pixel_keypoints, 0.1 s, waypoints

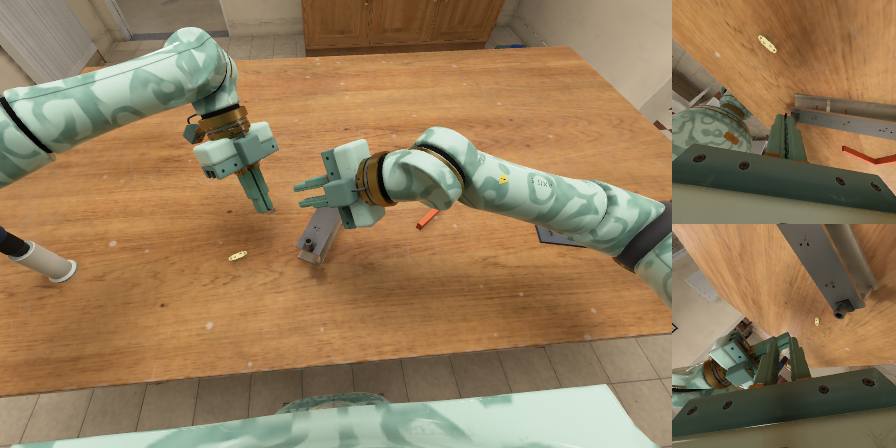R -49 -47 448, -77 7 63, 30 92 27, 15. L -124 -34 478, 27 83 48, 64 -53 56, 2. Base. Camera 516, 0 -54 -84

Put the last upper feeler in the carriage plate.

R525448511457444496464474502 L404352508438454498432461500 B500500500
